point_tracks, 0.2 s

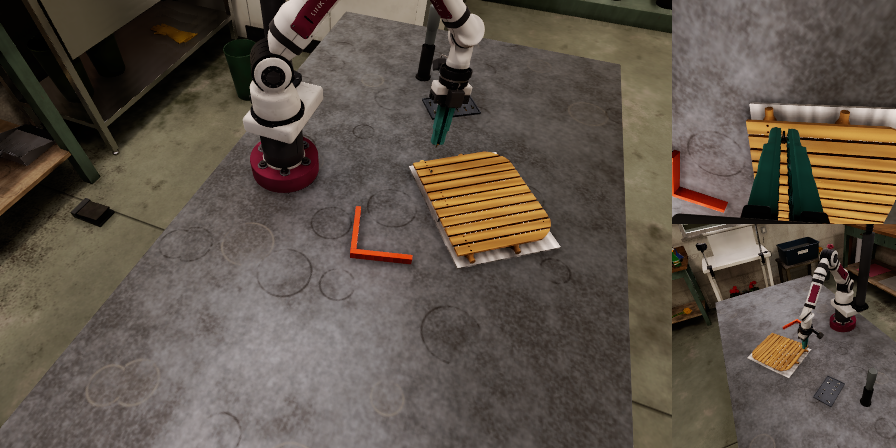R 249 -207 991, -7 76 64, 99 -3 15, 6. Camera 745, 0 -61 -79
0: (449.7, 90.1, 0.914)
1: (432.0, 138.0, 0.989)
2: (442.2, 137.9, 0.993)

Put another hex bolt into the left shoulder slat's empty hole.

0: (438.1, 98.0, 0.911)
1: (427.8, 148.9, 0.974)
2: (437.7, 147.9, 0.978)
